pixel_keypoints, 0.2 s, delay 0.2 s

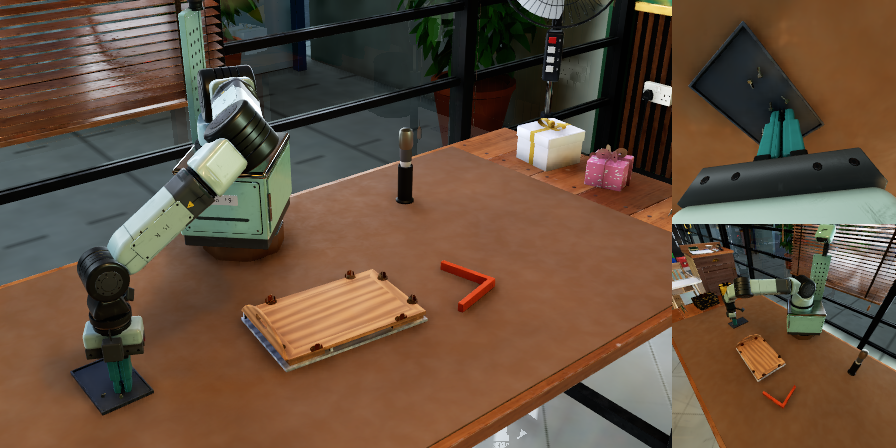R -378 281 1374, 2 89 45, 99 -9 13, 7. Camera 875, -2 -89 -45

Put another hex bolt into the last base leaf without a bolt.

R278649499281734499293731499
